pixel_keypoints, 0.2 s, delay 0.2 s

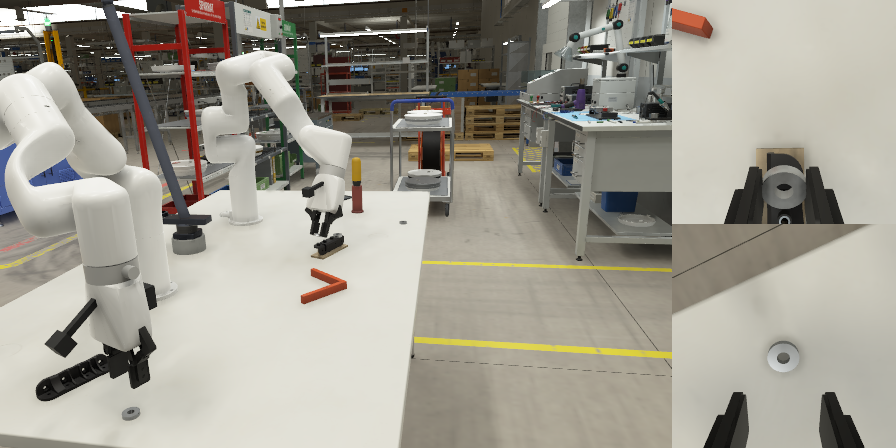R -322 220 821, 4 96 27, -82 -13 55, 44. L -45 10 1520, -21 97 -10, -83 -12 55, 26. Camera 507, -4 -96 -27

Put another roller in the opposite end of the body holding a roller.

R280634503305749503280732502 L492444500478502498488505502
